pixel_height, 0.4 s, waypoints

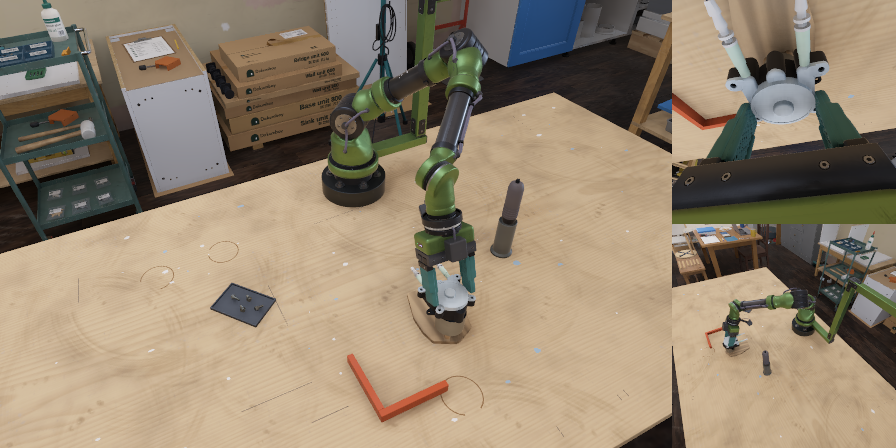R 180 680 599, 14 93 -35, 93 0 38, 66. Camera 783, -3 65 76, 100 4 0

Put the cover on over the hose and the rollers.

R450289104500500500512
